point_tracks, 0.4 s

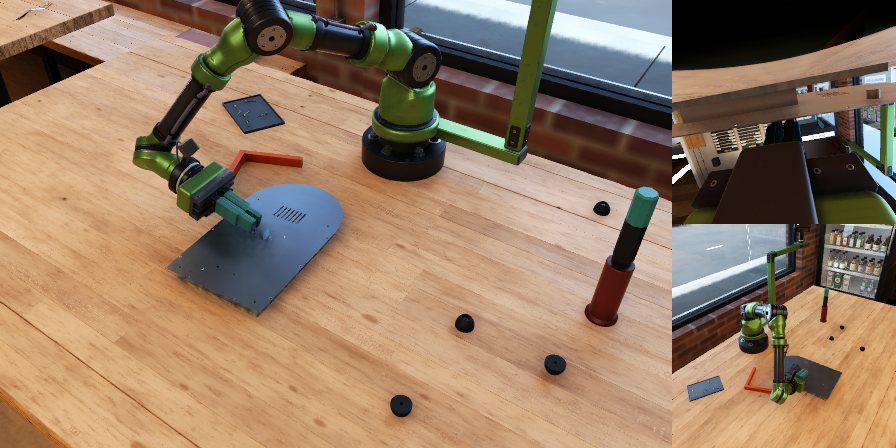R -143 -6 1065, 82 54 -20, 52 -54 66, 6. Camera 720, 0 -77 -63
0: (194.8, 182.1, 1.089)
1: (245.3, 223.6, 1.056)
2: (254.7, 215.3, 1.073)

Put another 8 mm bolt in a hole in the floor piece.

0: (195.0, 183.2, 1.091)
1: (246.5, 223.7, 1.060)
2: (253.8, 217.3, 1.073)
